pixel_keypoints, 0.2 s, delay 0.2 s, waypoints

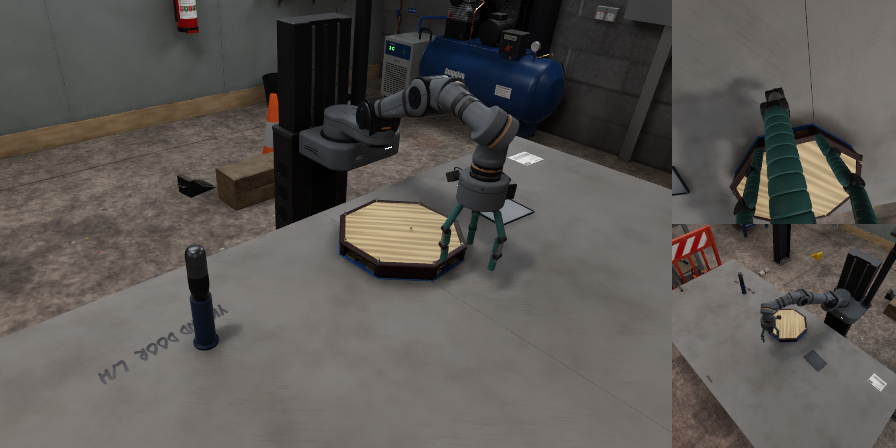R 299 69 1151, -4 85 52, -28 49 -82, 104. Base. Camera 715, 4 -85 -52

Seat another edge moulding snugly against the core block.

R606464492612518485584552501 B500501500
